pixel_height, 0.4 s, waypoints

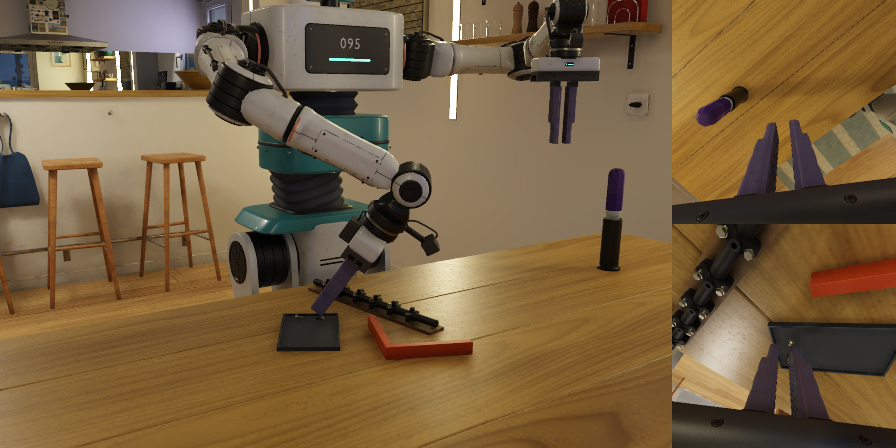R -24 347 1009, -54 81 21, -24 8 -97, 13. L 480 92 1345, 0 100 0, -100 0 -2, 15. Base. Camera 379, 0 20 98, 100 0 0

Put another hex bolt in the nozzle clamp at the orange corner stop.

R321304029490512500500 L559137286 B500500500
